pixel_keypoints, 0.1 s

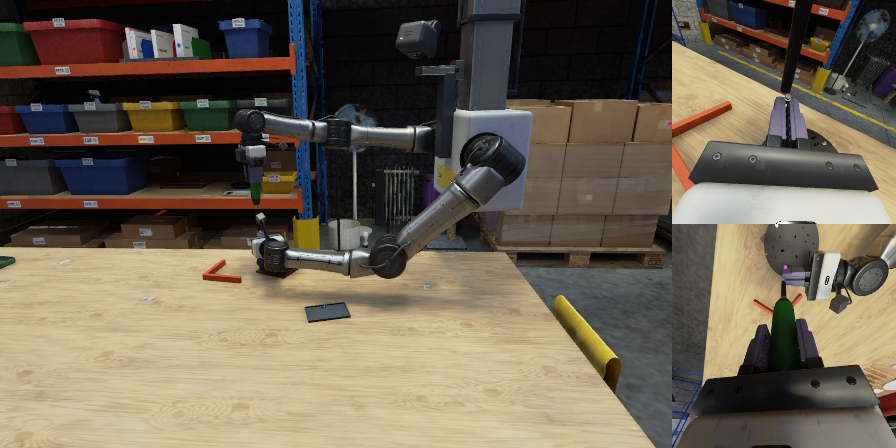R -259 -145 1336, 1 95 30, 56 24 -79, 30. L -245 48 1394, -41 -26 87, 91 -15 38, 3. Base. Camera 583, -3 -95 -31

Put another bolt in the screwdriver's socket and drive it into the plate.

R415373500416429491419430509 L435537500430519501420521498 B500500500
